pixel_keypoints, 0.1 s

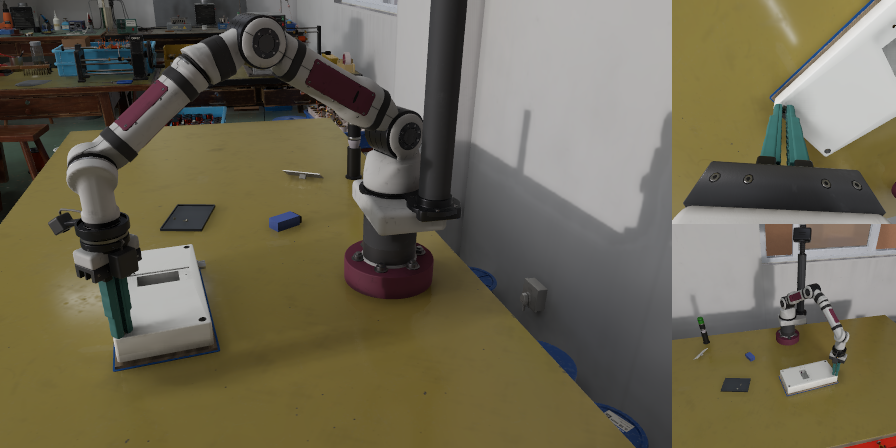R -317 152 837, 0 91 41, 50 -35 79, 5. Camera 1303, 0 -91 -41

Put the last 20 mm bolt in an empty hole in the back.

R273544500275662493297641507
